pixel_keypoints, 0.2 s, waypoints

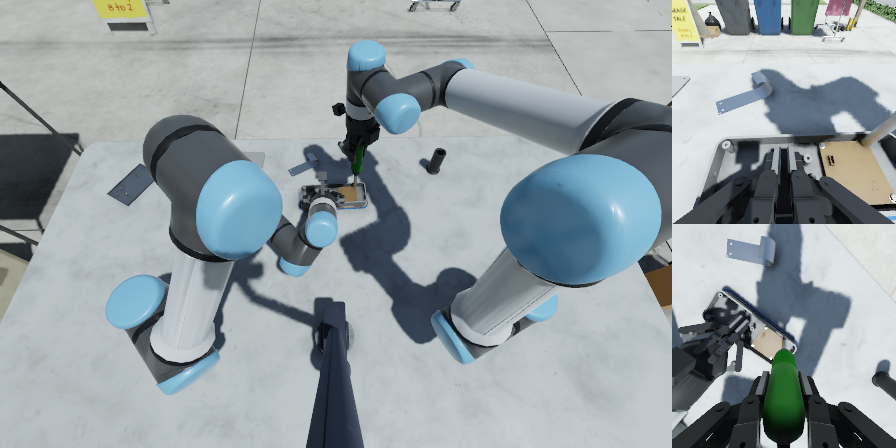R 62 -202 843, 1 47 88, 75 -58 31, 31. L -38 -100 957, -1 -42 91, 100 -2 1, 7. Camera 845, 0 -46 -89

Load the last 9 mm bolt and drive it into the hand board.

R523345504515399506526388502 L486472500492452500482452500
